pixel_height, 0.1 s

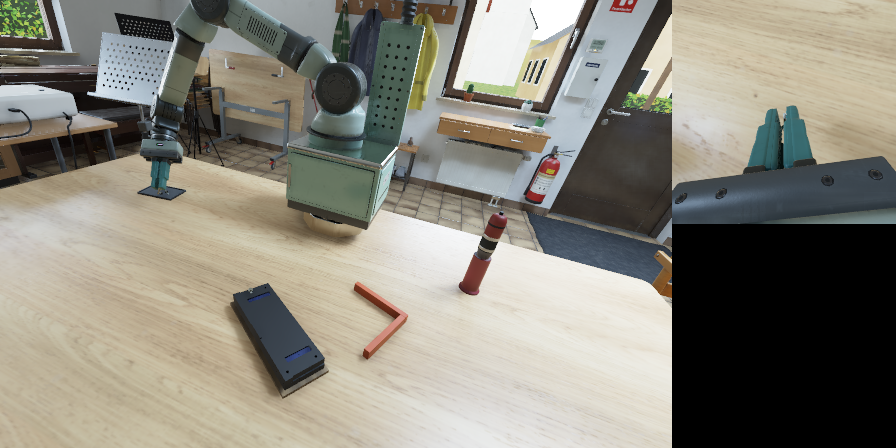R -452 380 798, 9 77 -63, -99 0 -14, 8. Camera 458, 6 49 87, 99 -12 0

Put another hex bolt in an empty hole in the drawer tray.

R159189082511486503492
